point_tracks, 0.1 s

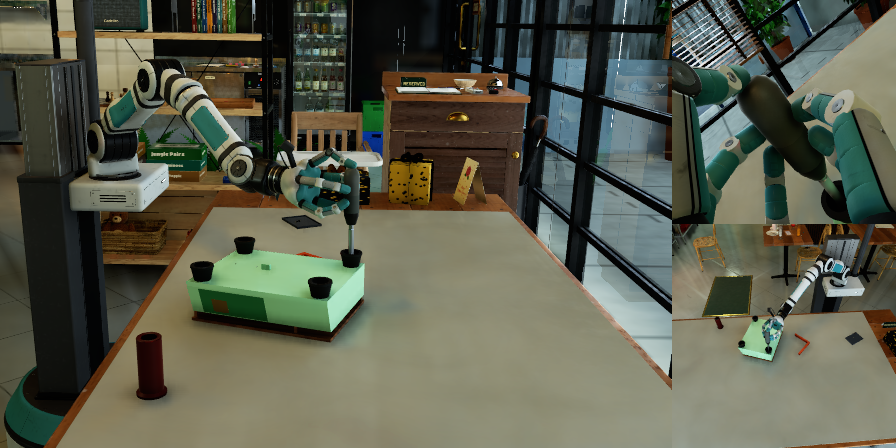R 25 -66 1474, 87 17 -46, -8 98 20, 55, tips 0 -52 145, 20 -6 146, 18 20 144, -22 15 143, -20 -10 145. Base. Camera 573, 2 -96 -27
0: (297.4, 181.9, 1.529)
1: (349.1, 172.2, 1.466)
2: (345.9, 208.6, 1.481)
3: (0.000, -0.052, 0.145)
4: (0.020, -0.006, 0.146)
5: (0.018, 0.020, 0.144)
6: (-0.022, 0.015, 0.143)
7: (-0.020, -0.010, 0.145)
base: (0.000, 0.000, 0.000)

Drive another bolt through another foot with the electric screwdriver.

0: (297.1, 183.6, 1.531)
1: (348.5, 178.0, 1.469)
2: (345.8, 207.1, 1.481)
3: (-0.001, -0.025, 0.137)
4: (-0.024, -0.008, 0.110)
5: (-0.017, 0.010, 0.125)
6: (0.017, 0.010, 0.124)
7: (0.024, -0.006, 0.106)
